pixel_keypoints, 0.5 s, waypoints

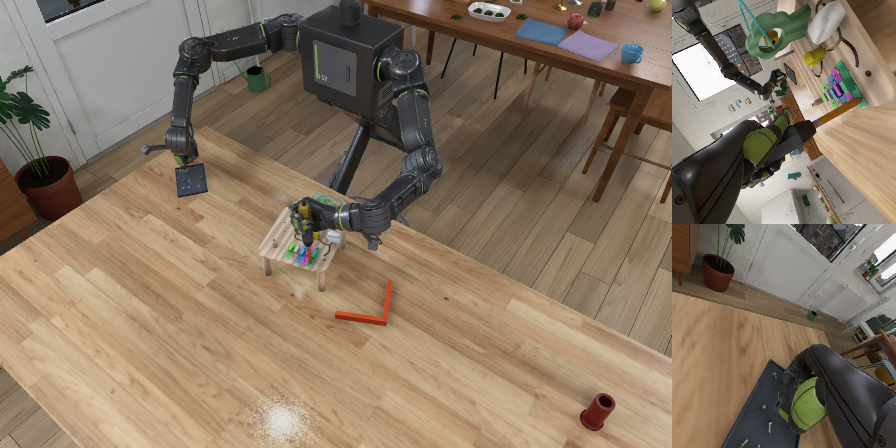R -500 -178 1748, 4 71 71, -29 -67 69, 0, tips 18 40 106, 19 53 107, 6 44 70, -10 41 61, -22 40 56. L -117 26 1239, -87 49 -4, 37 60 -71, 0, tips 64 -97 79, 21 -35 79, 5 -29 62, -11 -28 58, -27 -37 67. Base. Camera 1890, -2 -70 -71

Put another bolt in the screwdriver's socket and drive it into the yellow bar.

R335365491351414483352409484t500501499i500499499m500499499r500499499l501500500 L476468505438518513437512515t499501501i500501495m500499497r500499497l500500497 B500500500
